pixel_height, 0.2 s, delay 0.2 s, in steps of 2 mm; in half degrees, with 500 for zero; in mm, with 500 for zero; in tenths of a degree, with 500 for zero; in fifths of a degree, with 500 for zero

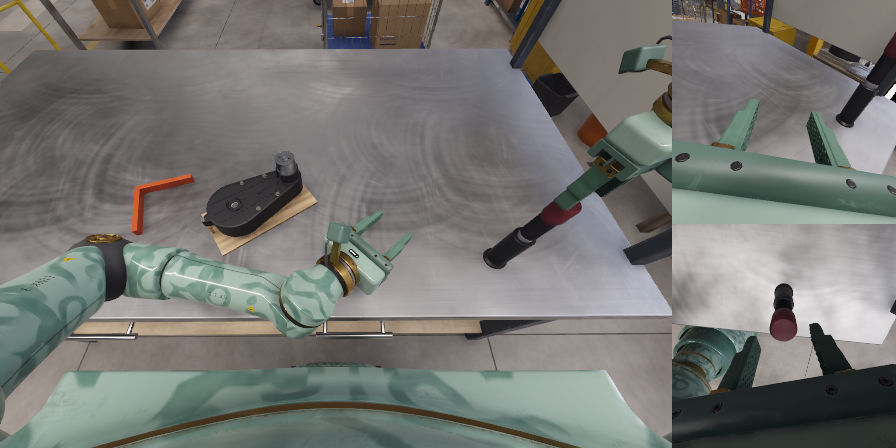R 344 289 216, 0 100 0, 94 0 34, 56. L 98 414 231, 70 20 69, 70 -1 -71, 56. Base. Head 0 60. Camera 1287, 0 87 50, 100 0 0

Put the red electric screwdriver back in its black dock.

R597184508500500500500 B500500500 E499499
